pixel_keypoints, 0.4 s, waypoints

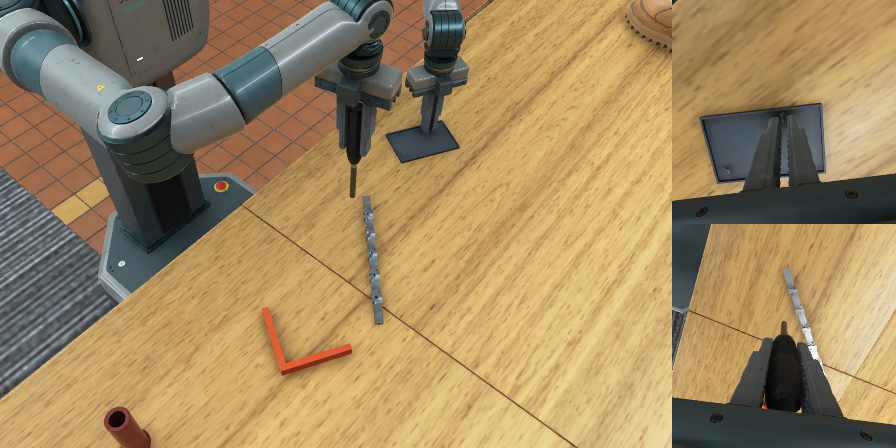R 33 -139 1058, -1 61 79, 90 35 -26, 28. L 219 -235 1441, -1 61 79, 93 -28 23, 8. Base. Camera 1020, 0 -61 -79

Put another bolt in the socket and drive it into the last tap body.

R519297500507373499528383501 L598296504597352504585358503 B500500500
